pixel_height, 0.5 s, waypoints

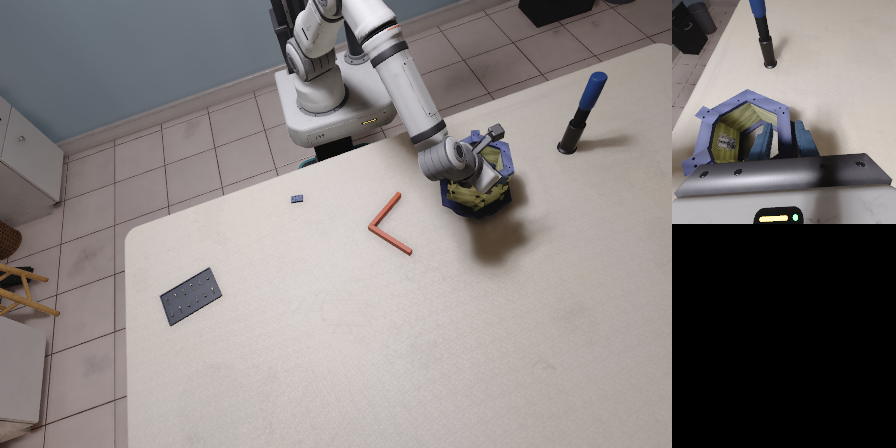R 228 788 571, 61 72 32, 46 0 -89, 31. Base. Camera 937, -15 85 51, 98 17 0

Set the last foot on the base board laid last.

R496169162500500500500 B500500500
